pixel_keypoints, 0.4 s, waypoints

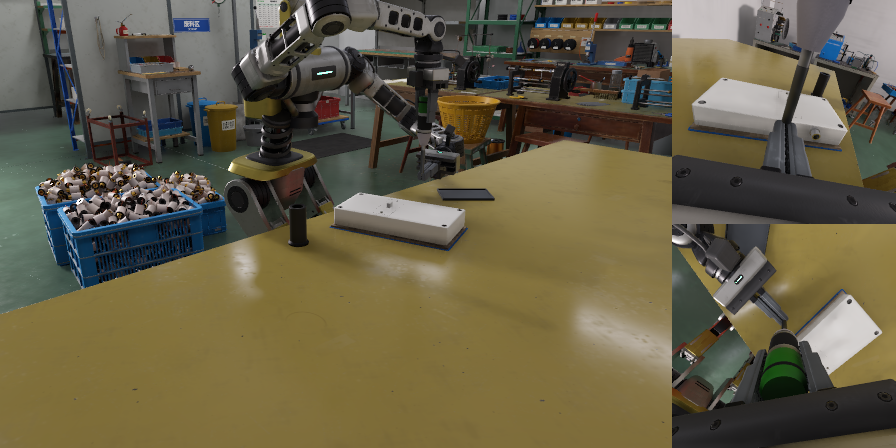R 226 -273 1371, 1 93 36, 46 31 -83, 36. L 231 -129 1435, -54 46 -71, -84 -20 51, 2. Base. Camera 490, 0 -93 -36

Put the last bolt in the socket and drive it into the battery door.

R590265500582336497593340503 L604401500580425502591428498 B500500500
